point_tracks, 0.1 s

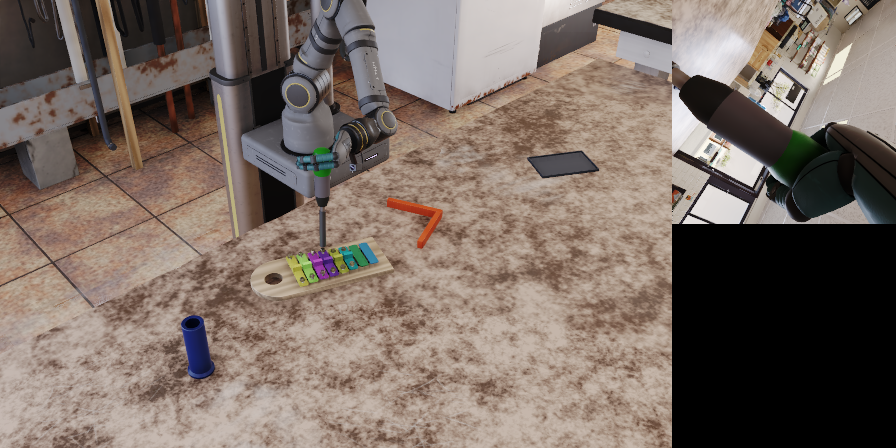R -68 -118 1446, -97 23 -13, 20 34 -92, 0, tips 13 35 102, 17 40 103, 4 36 101. Base. Camera 967, -3 -82 -58
0: (359.1, 149.8, 1.461)
1: (299.3, 161.5, 1.455)
2: (300.9, 164.2, 1.436)
3: (0.013, 0.035, 0.102)
4: (0.017, 0.040, 0.103)
5: (0.004, 0.036, 0.101)
base: (0.000, 0.000, 0.000)

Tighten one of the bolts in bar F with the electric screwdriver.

0: (359.4, 150.2, 1.461)
1: (299.6, 162.1, 1.455)
2: (301.2, 164.8, 1.437)
3: (0.019, 0.055, 0.093)
4: (0.015, 0.019, 0.089)
5: (0.004, 0.035, 0.099)
